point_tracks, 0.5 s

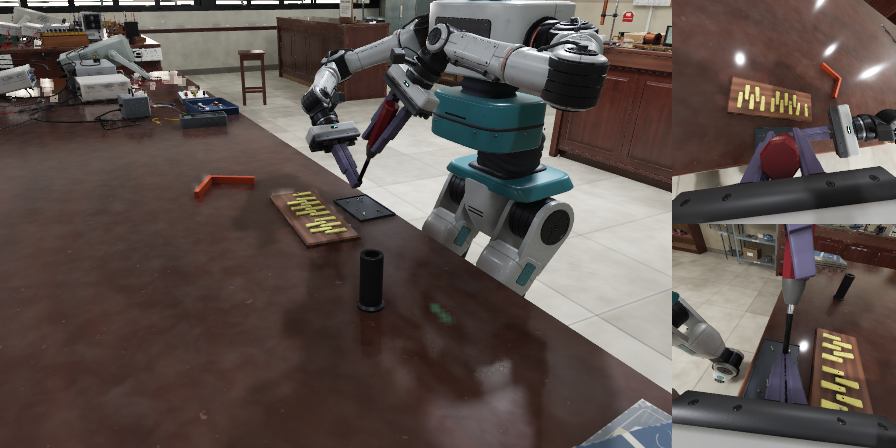R 48 -104 1275, 40 85 -36, -86 21 -47, 1. L 83 -185 1165, -52 68 52, -46 -74 50, 33. Base. Camera 489, 0 -91 -40
0: (335.1, 142.0, 1.317)
1: (358.1, 179.9, 1.280)
2: (351.1, 181.4, 1.270)
10: (403.8, 97.4, 1.102)
11: (366.3, 132.5, 1.178)
12: (378.1, 148.2, 1.151)
base: (0.000, 0.000, 0.000)

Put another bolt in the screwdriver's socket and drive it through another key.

0: (335.2, 142.1, 1.317)
1: (360.7, 179.3, 1.282)
2: (348.8, 181.7, 1.265)
10: (404.1, 96.4, 1.101)
11: (370.2, 136.4, 1.168)
12: (374.6, 142.3, 1.159)
